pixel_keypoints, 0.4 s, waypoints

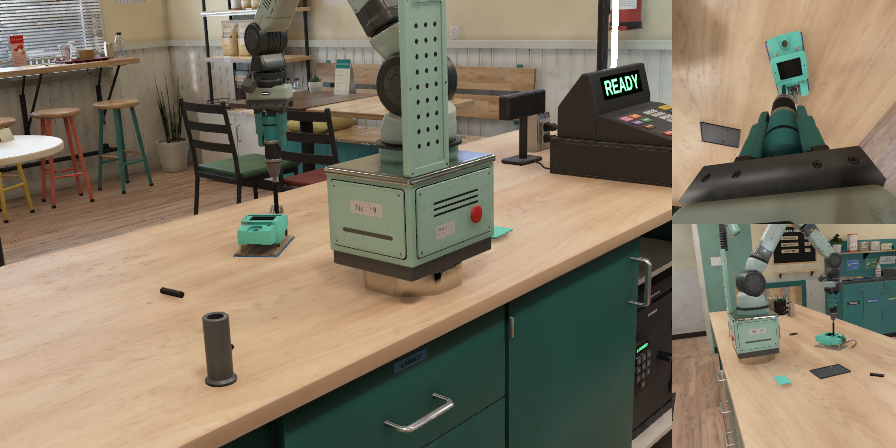R -142 -187 1958, 5 97 26, -97 -2 24, 36. Camera 552, -5 -97 -26

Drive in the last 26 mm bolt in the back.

R428283493436364496427364491
